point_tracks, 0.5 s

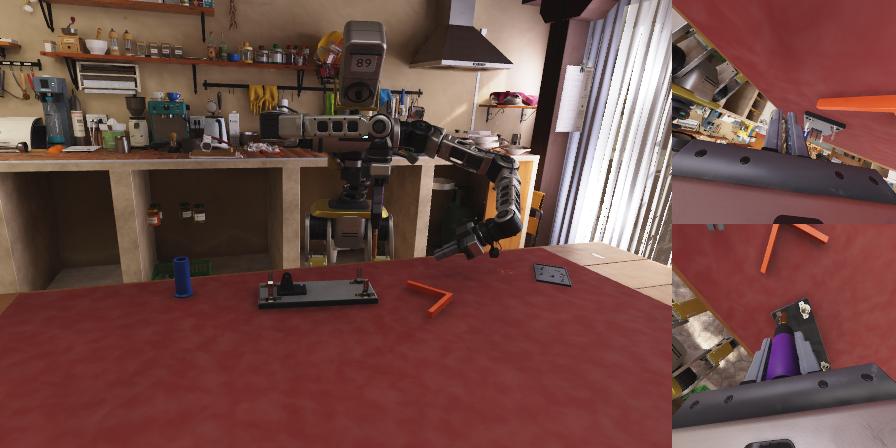R 107 -45 1093, -2 96 29, -3 29 -96, 30. L 304 90 1219, -80 44 41, -18 48 -86, 7. Base. Camera 1274, 3 -96 -29
0: (378.2, 160.4, 1.058)
1: (375.1, 203.6, 1.117)
2: (376.4, 208.4, 1.069)
10: (476.8, 236.0, 1.169)
11: (438.7, 256.1, 1.207)
12: (438.4, 251.2, 1.230)
base: (0.000, 0.000, 0.000)

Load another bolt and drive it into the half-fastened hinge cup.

0: (363.9, 171.8, 1.013)
1: (359.2, 218.0, 1.056)
2: (364.1, 220.0, 1.040)
10: (506.7, 225.7, 1.196)
11: (477.7, 255.7, 1.238)
12: (474.4, 249.6, 1.260)
